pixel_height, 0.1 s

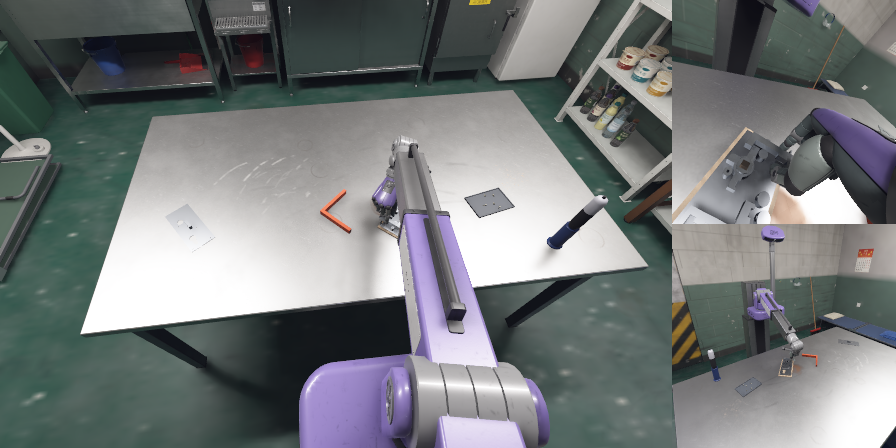R 181 856 625, 11 98 -14, -60 -5 -80, 5, tips 15 30 121, 15 67 123, 7 32 70, -8 29 64, -17 31 56. Base. Head -6 55. Camera 894, 0 82 57, 100 0 0

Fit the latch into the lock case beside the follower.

R389216038500500500495t501510497i501493499m500500500r500499500l500500501
